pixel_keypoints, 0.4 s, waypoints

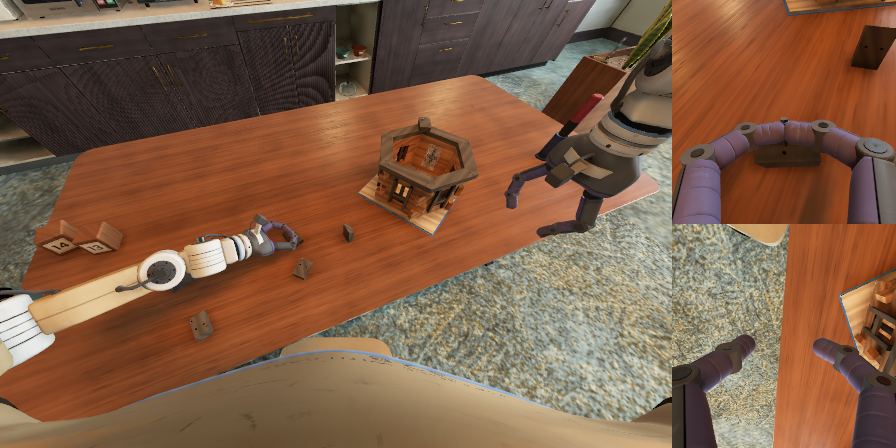R 339 -15 393, 0 57 82, -39 -76 52, 49, tips 0 -33 146, 0 32 146. L -124 20 643, 62 -21 76, 70 58 -41, 0, tips 0 7 129, 0 -6 130. Base. Head 0 55. Camera 576, 0 -57 -82

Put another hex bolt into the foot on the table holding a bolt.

R755405499709511496674464503t500500500i500500500 L418527502457513502453507502t500498499i500504498 E500500
